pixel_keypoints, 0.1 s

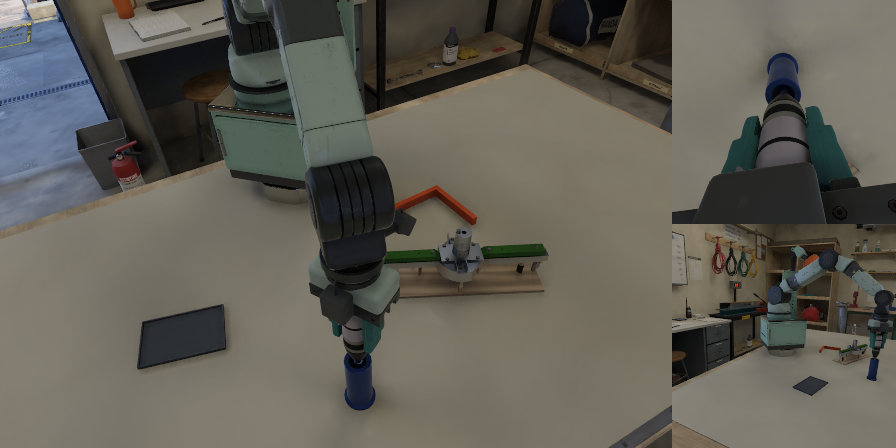R 27 139 583, 6 73 68, -83 -34 44, 37. Camera 670, -7 -73 -68

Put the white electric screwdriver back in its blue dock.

R516573509535675511504651503
